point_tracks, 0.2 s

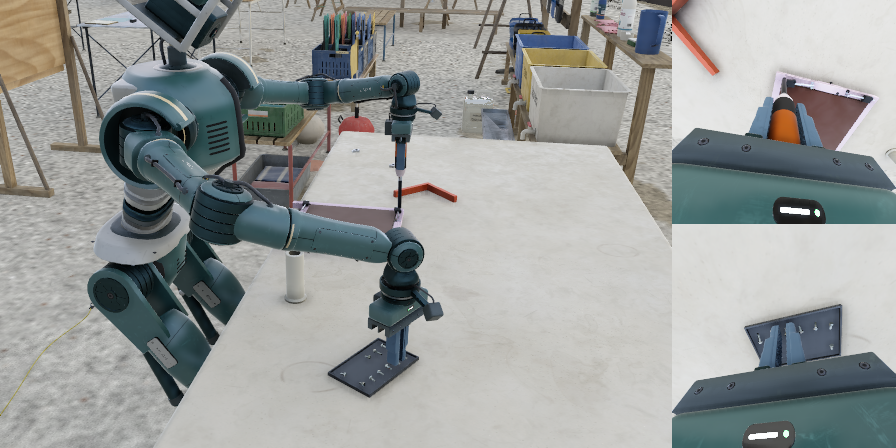R 107 233 1195, -1 91 41, -67 30 -68, 8. L 172 -161 1777, 0 91 41, -17 40 -90, 30. Base. Camera 738, 1 -91 -41
0: (398.4, 295.4, 1.145)
1: (400.2, 350.7, 1.204)
2: (390.5, 357.6, 1.185)
10: (402.0, 117.3, 1.728)
11: (399.3, 164.9, 1.754)
12: (400.8, 158.8, 1.800)
base: (0.000, 0.000, 0.000)

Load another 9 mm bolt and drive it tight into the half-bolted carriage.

0: (398.4, 295.5, 1.146)
1: (400.3, 350.6, 1.205)
2: (390.3, 357.8, 1.185)
10: (402.2, 117.8, 1.727)
11: (399.8, 163.5, 1.767)
12: (400.4, 161.1, 1.785)
